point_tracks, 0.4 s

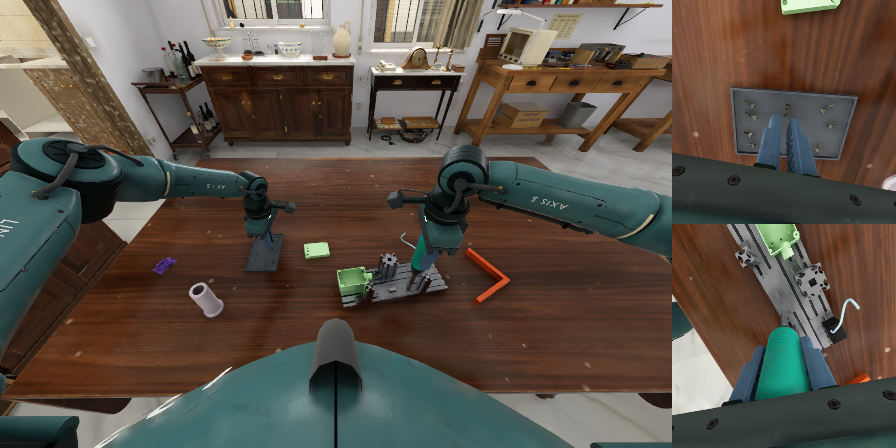R 188 68 483, 0 71 71, 10 -70 71, 36. L -208 53 697, 0 71 71, -15 70 -70, 8. Base. Head 0 45. Camera 574, 0 -71 -71
0: (441.1, 213.5, 0.398)
1: (424.7, 265.6, 0.463)
2: (420.0, 244.5, 0.503)
10: (259.1, 211.6, 0.612)
11: (266.7, 243.6, 0.688)
12: (269.9, 236.8, 0.707)
base: (0.000, 0.000, 0.000)
head: (-0.001, 0.787)

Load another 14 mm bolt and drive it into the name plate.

0: (440.3, 215.3, 0.401)
1: (422.6, 259.6, 0.479)
2: (420.9, 252.1, 0.493)
10: (259.0, 211.6, 0.612)
11: (266.6, 243.7, 0.687)
12: (269.9, 236.7, 0.707)
